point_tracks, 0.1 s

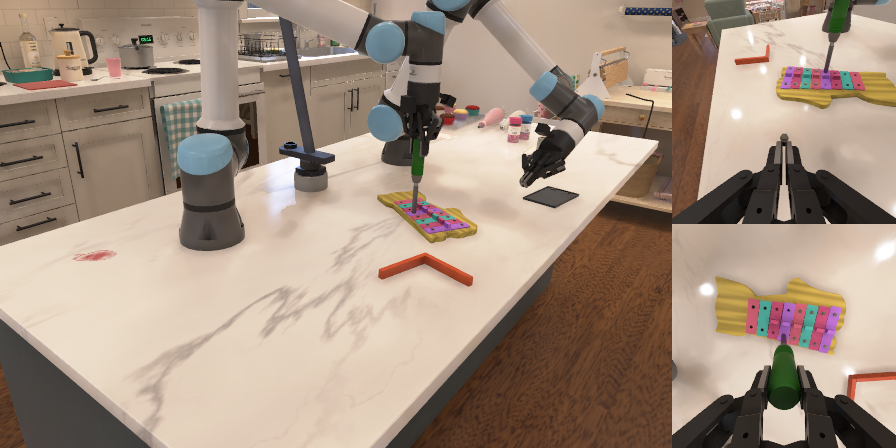R 201 -191 1259, -1 92 39, 52 34 -78, 29. L 497 -118 1348, -68 70 -23, -55 -27 79, 3. Camera 516, 1 -92 -39
0: (422.2, 93.1, 1.212)
1: (411.8, 141.5, 1.278)
2: (424.9, 146.0, 1.240)
10: (554.8, 146.6, 1.376)
11: (524.0, 176.5, 1.357)
12: (531.4, 178.3, 1.339)

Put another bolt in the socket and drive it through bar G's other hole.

0: (422.0, 94.4, 1.213)
1: (415.5, 144.0, 1.268)
2: (420.9, 145.9, 1.252)
10: (550.8, 149.6, 1.381)
11: (521.4, 177.4, 1.350)
12: (528.3, 179.3, 1.336)
